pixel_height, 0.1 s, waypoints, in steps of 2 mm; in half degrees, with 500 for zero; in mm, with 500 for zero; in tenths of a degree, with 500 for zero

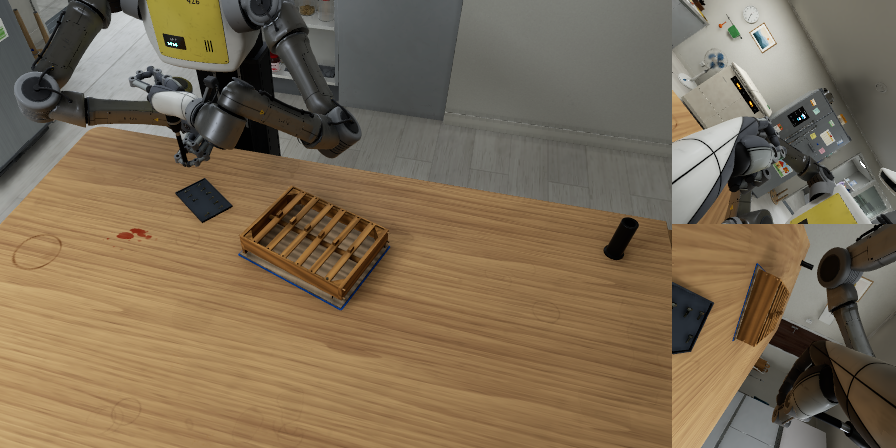R -375 876 1024, -25 22 -94, 96 -4 -27, 0, tips 19 45 123, 20 56 124, 7 48 68, -11 46 60. L -388 653 1092, -21 -9 97, 98 -1 21, 0, tips 25 -82 121, 26 -86 104, 5 -36 67, -13 -35 64. Base. Camera 1816, -1 73 68, 100 1 0

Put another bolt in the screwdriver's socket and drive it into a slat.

R186165468500499500500t501506497i501495497m500500500r500499501 L165068582500499500500t503487489i499506500m500495495r500497498 B500500500
